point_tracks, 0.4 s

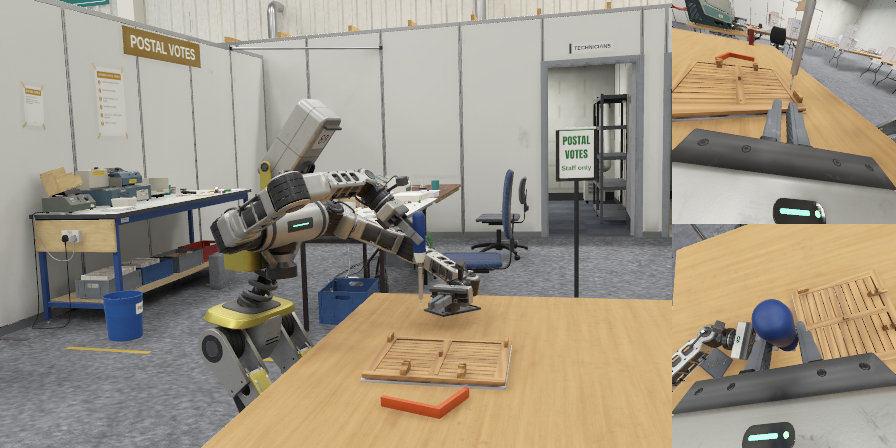R 217 37 1835, 70 70 -14, -31 13 -94, 33. L 267 219 1901, -58 20 -79, -80 0 59, 9. Base. Camera 529, -4 -99 -12
0: (385.5, 205.2, 1.851)
1: (420.5, 235.7, 1.860)
2: (416.3, 238.7, 1.810)
10: (454.0, 292.0, 1.996)
11: (429.3, 304.0, 1.910)
12: (438.8, 304.7, 1.893)
base: (0.000, 0.000, 0.000)

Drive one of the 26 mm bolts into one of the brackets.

0: (360.6, 212.0, 1.816)
1: (395.6, 243.5, 1.824)
2: (392.2, 246.2, 1.782)
10: (458.9, 280.7, 2.019)
11: (431.9, 300.7, 1.951)
12: (440.4, 300.7, 1.930)
